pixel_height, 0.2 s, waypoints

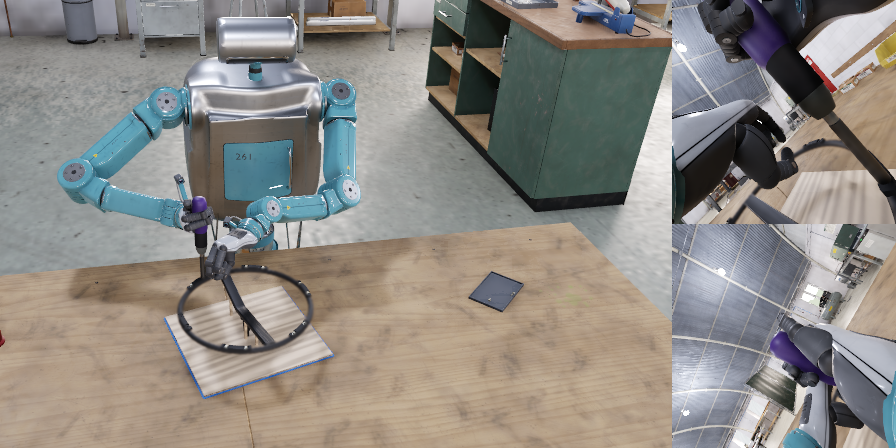R -220 801 1344, 88 -40 -25, -29 -6 -95, 0, tips 67 95 78, 21 31 76, 5 28 63. L -230 942 1272, -29 76 -58, 28 64 71, 3, tips 17 -34 107, 18 -61 108, 6 -44 74. Base. Camera 1093, 3 52 85, 100 -5 0

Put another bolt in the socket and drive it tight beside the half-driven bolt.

R220212288501500499500t497500502i501500490m501505494 L213281150500500500501t500500500m499500501 B500500500
